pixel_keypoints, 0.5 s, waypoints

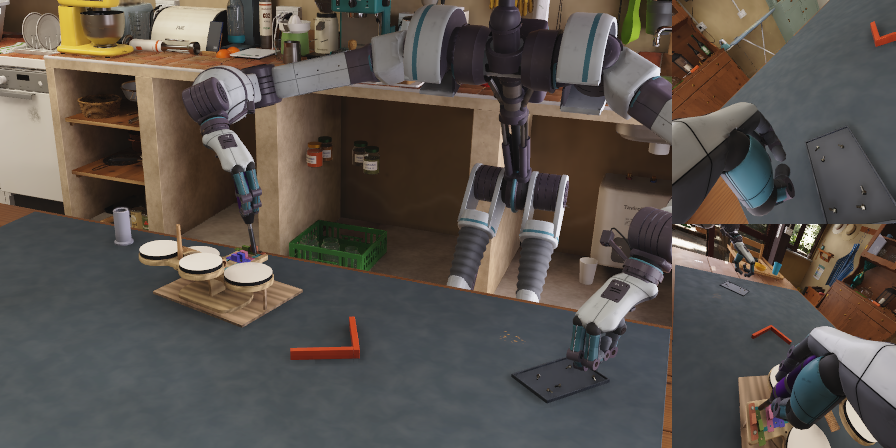R -198 -44 1733, 14 92 37, 36 30 -88, 25, tips 23 36 153, 33 81 154, 10 82 153. L 440 244 1341, -1 93 37, 78 -23 59, 0, tips 24 -44 134, 27 -72 136, 9 -54 93. Base. Camera 1547, 0 -93 -37

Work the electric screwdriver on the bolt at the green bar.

R399391503405467497414470507t502526491i498488496m498486494 L763618500t500500500i500500500m500500500 B500500500
